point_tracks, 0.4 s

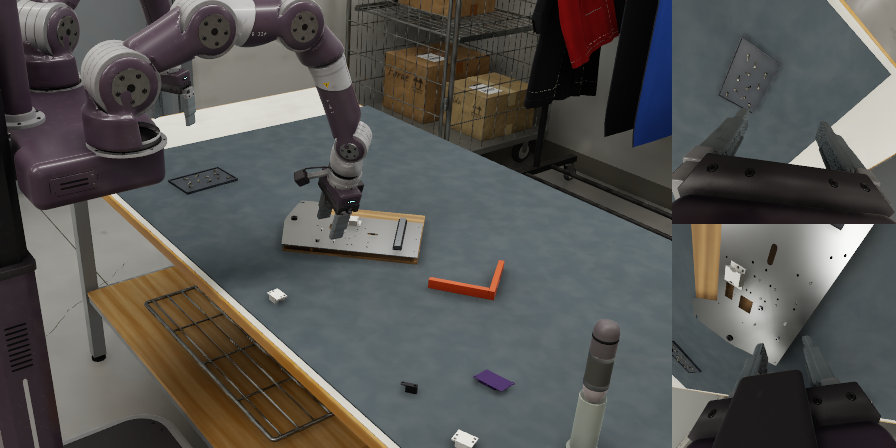R -12 -2 1713, -20 70 68, 42 69 -59, 51. L -409 -271 2048, 1 87 50, -88 -23 41, 94. Base. Camera 845, 2 -89 -45
0: (341.2, 179.9, 1.632)
1: (322.5, 210.5, 1.734)
2: (336.6, 233.9, 1.692)
10: (167.3, 69.5, 1.988)
11: (154.6, 111.4, 2.071)
12: (190.9, 119.3, 2.024)
base: (0.000, 0.000, 0.000)

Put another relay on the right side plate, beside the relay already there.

0: (332.6, 198.7, 1.570)
1: (316.8, 221.4, 1.683)
2: (314.2, 250.3, 1.634)
10: (167.3, 70.2, 1.988)
11: (154.5, 112.0, 2.072)
12: (190.8, 120.0, 2.025)
